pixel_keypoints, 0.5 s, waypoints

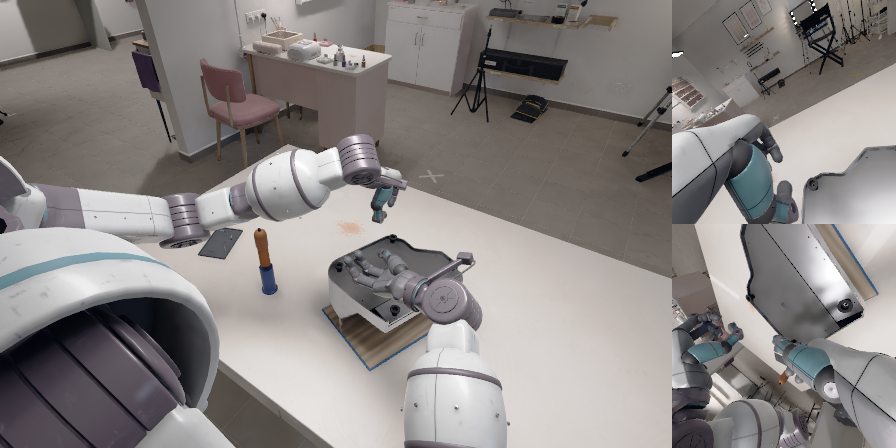R 37 44 826, -71 -65 26, -14 49 86, 0, tips 83 118 98, 33 101 130, 6 105 137. L 131 -32 1025, 6 75 66, -45 61 -65, 19, tips 24 -31 133, 25 -86 135, 8 -54 93. Base. Camera 884, -1 -78 -63

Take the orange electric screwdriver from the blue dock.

R533568516489514510490517513t500500500i500500500m500500500 L510423556509482554516474545t500498499i501509500m500500499 B500500500
